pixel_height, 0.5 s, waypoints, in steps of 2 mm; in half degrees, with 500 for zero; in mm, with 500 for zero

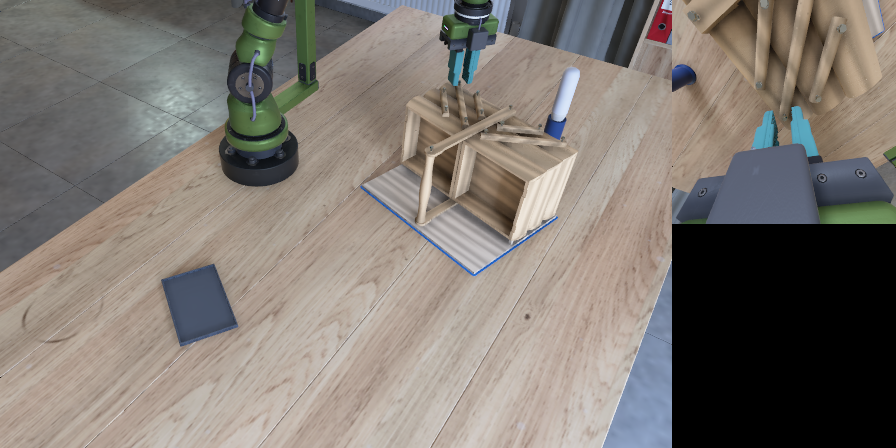R 253 576 1031, 0 100 0, -96 0 -28, 20. Camera 1533, 0 69 72, 100 -1 0

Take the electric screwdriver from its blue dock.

R463061492500488500505
